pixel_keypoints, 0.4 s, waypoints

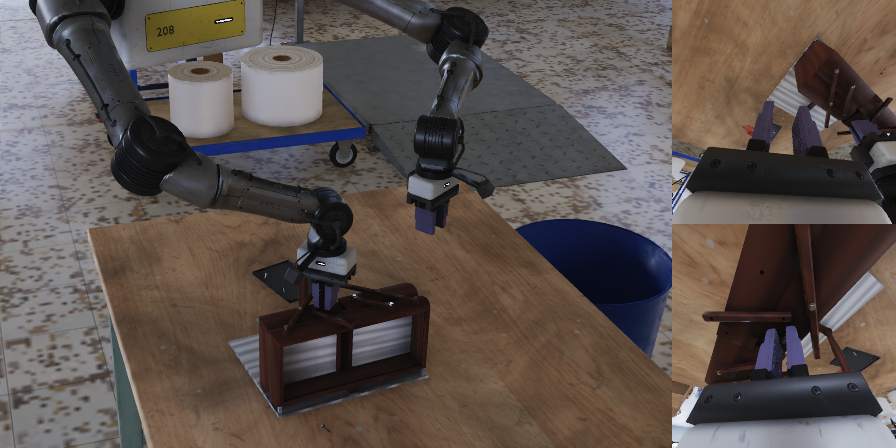R -18 134 1892, -2 89 46, -92 -20 34, 10. L 176 -3 1945, -2 88 47, -62 35 -70, 26. Base. Camera 1174, 2 -89 -46

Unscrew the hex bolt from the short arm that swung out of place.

R490522500490616496487603504 L597409500 B500500500
